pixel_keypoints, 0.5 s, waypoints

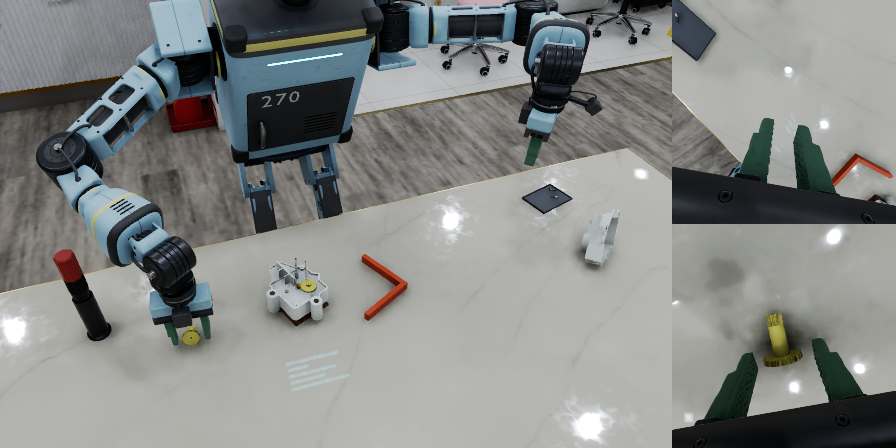R -295 226 1075, 1 77 64, 97 -15 17, 53. L 421 -146 1132, 0 74 67, -47 59 -66, 21. Camera 910, 0 -75 -67

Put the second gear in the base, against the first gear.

R344605502337670502373660502 L708323500691405500696390500
